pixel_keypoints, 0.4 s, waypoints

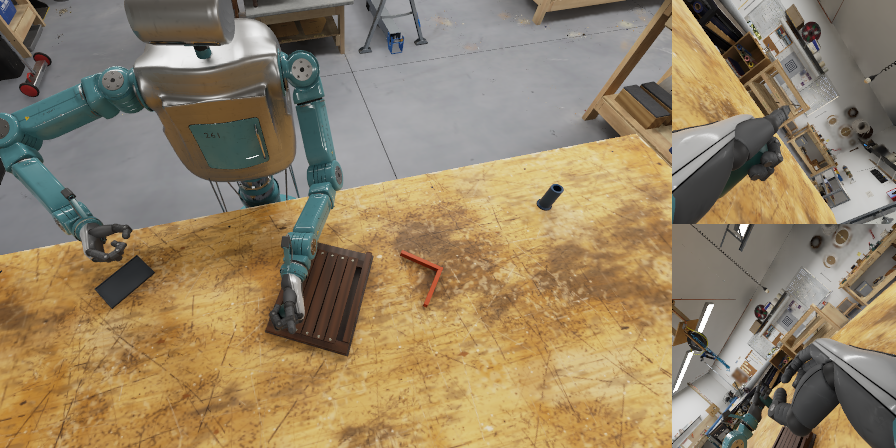R -473 39 790, 99 -11 -7, 4 80 -60, 3, tips 18 34 107, 19 60 108, 6 44 74. L -155 223 723, -72 53 -44, -67 -69 27, 0, tips 65 -95 80, 22 -32 66, 5 -29 64. Base. Camera 961, -3 -54 -84

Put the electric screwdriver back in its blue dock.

R246532500297515503293532498t500500500i500500500m499500500 L482617493437667485442679489t500499500i500497497m500495493
